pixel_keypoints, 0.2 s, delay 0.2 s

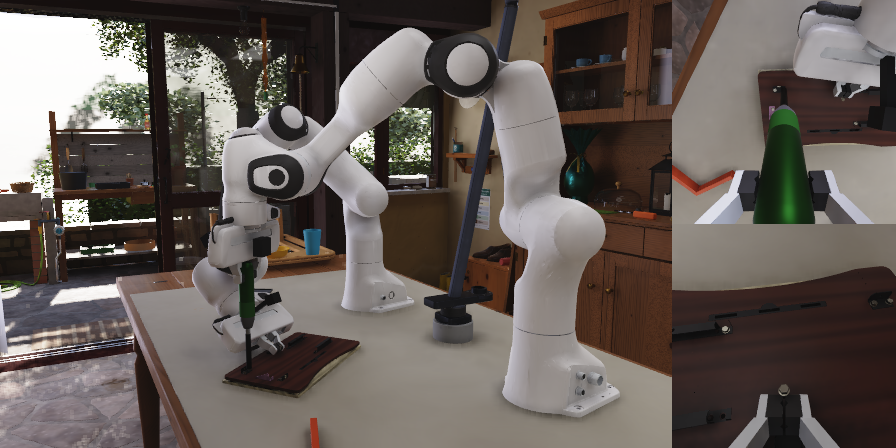R -137 281 1312, 69 60 -40, -57 12 -81, 2. L -186 105 1187, -1 99 16, 46 -13 88, 33. Camera 487, -1 -99 -14

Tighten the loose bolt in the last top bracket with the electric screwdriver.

R407632501441683499437686503 L409491500412575488407578513
